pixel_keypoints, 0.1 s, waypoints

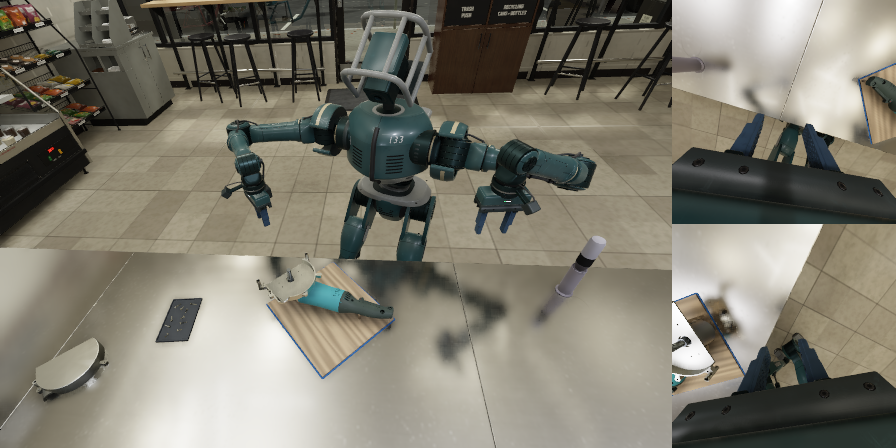R -242 -19 1069, 6 74 67, -55 -54 64, 40. L 402 11 831, 5 75 66, -100 4 3, 54. Base. Camera 1618, -6 -74 -67

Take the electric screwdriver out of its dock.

R419447501431497500423483500 L676449496647506498676504495 B500500500
